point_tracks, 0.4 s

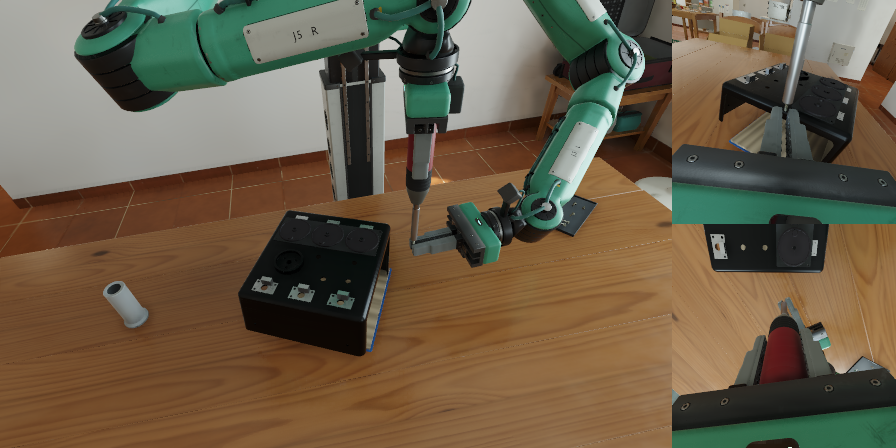R 118 -89 520, 9 74 67, 10 -68 73, 36. L 142 38 638, -97 23 -1, -16 -66 74, 6. Camera 624, -8 -74 -67
0: (424.7, 74.9, 0.440)
1: (419.4, 171.5, 0.500)
2: (416.9, 149.5, 0.541)
10: (483.8, 229.0, 0.639)
11: (414.5, 239.7, 0.648)
12: (419.3, 250.1, 0.629)

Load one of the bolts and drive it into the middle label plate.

0: (425.0, 71.8, 0.437)
1: (418.9, 161.9, 0.510)
2: (417.9, 154.0, 0.525)
10: (483.9, 229.0, 0.640)
11: (414.5, 239.2, 0.649)
12: (419.7, 250.5, 0.628)
